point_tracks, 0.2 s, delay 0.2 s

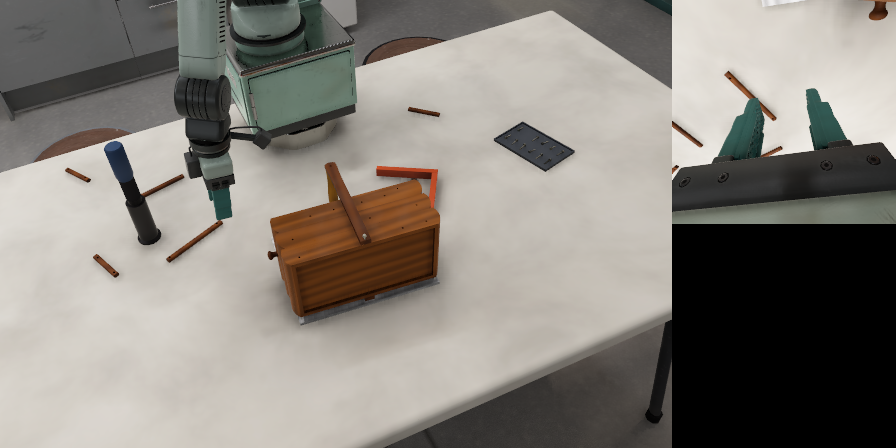R -210 -39 1161, -1 73 68, 36 64 -68, 46. Camera 920, -8 -71 -70
0: (210.6, 148.1, 1.079)
1: (214.8, 190.5, 1.184)
2: (223.3, 213.1, 1.139)

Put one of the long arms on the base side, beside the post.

0: (187.2, 156.3, 1.150)
1: (192.2, 197.3, 1.253)
2: (210.4, 213.8, 1.215)
